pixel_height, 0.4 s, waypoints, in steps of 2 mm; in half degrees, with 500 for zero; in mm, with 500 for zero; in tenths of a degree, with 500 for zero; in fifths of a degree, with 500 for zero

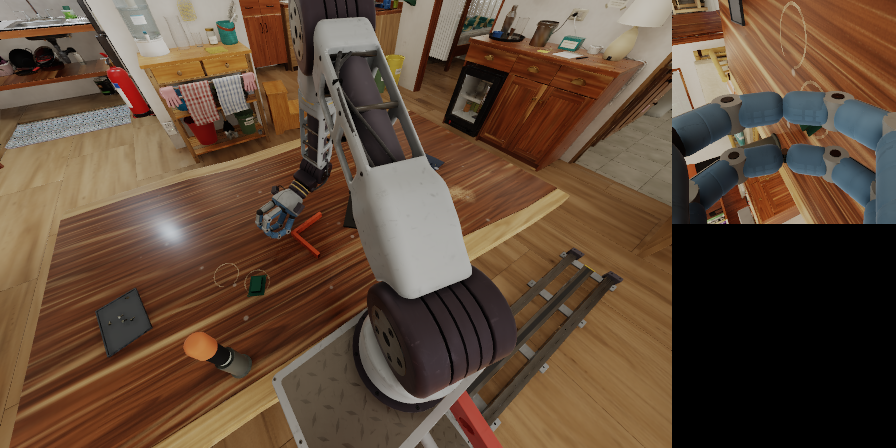R -210 526 405, -59 45 -67, 34 89 30, 0, tips 18 -7 130, 18 7 130, -18 9 130, -18 -9 130. Base. Head -34 50. Camera 1373, 0 77 64, 100 0 0

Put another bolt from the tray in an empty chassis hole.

R289218427516538532500t500501499i500498499m500497498r500503498
